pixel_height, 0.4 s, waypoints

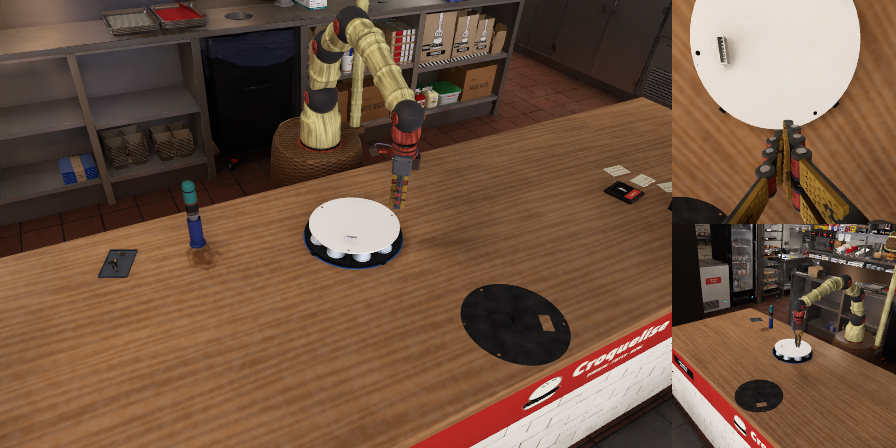R 207 849 1216, 1 100 3, 16 -3 99, 0. Base. Camera 988, 2 61 79, 100 -3 0

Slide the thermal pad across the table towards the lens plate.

R413213135520546492500 B500500500
